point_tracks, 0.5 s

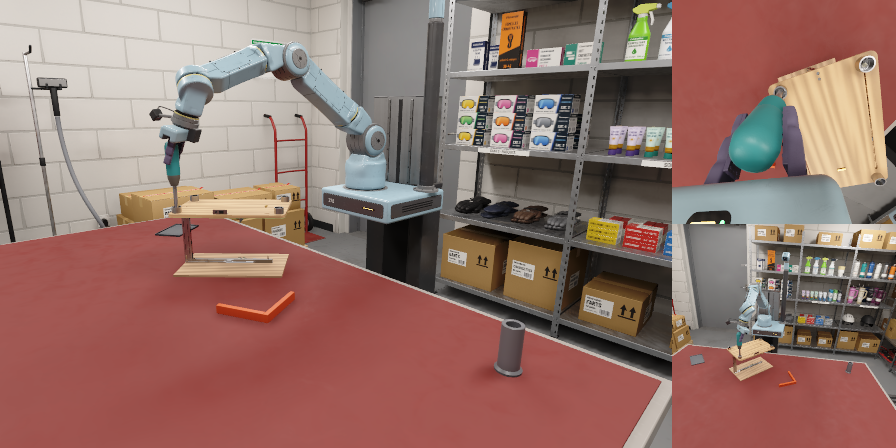R -424 -175 1150, -35 89 28, 13 -25 96, 34. Base. Camera 450, 1 -97 -26
0: (186.1, 113.1, 1.116)
1: (169.4, 158.0, 1.124)
2: (179.3, 155.8, 1.176)
base: (0.000, 0.000, 0.000)

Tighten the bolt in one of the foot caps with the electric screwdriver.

0: (185.9, 115.1, 1.116)
1: (172.6, 159.3, 1.141)
2: (176.3, 158.4, 1.160)
